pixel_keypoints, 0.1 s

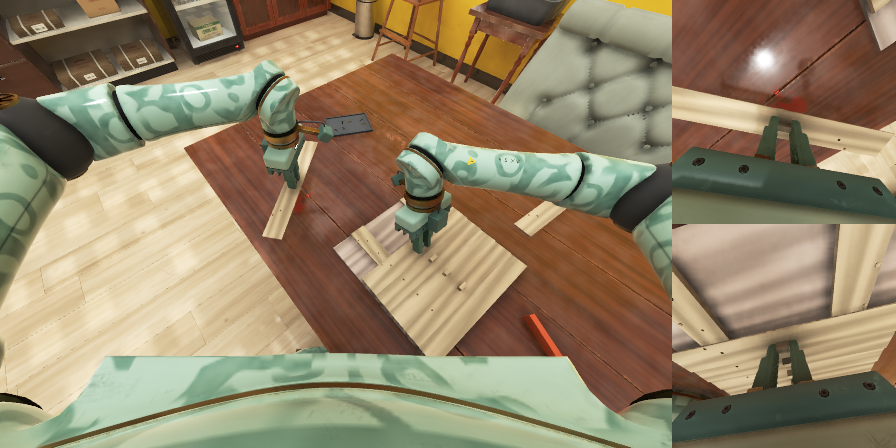R 194 46 508, 23 72 65, 80 -52 30, 17. L -104 -108 547, 0 50 87, -21 85 -48, 17. Base. Head 0 60. Camera 500, 0 -50 -87

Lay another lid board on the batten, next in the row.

R585468502580536502588524497 L447372500456439503459426497 B500500500
